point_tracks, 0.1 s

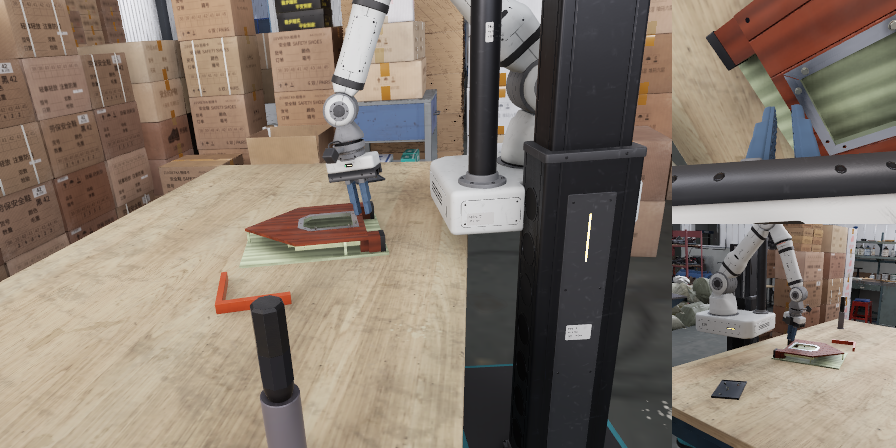R 60 -35 1106, 22 93 28, -90 8 43, 14. Base. Camera 427, -8 -94 -34
0: (350.3, 155.7, 1.073)
1: (368.6, 206.8, 1.099)
2: (354.7, 208.2, 1.114)
base: (0.000, 0.000, 0.000)

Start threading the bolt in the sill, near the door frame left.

0: (349.5, 157.5, 1.061)
1: (363.7, 209.2, 1.098)
2: (348.7, 210.5, 1.103)
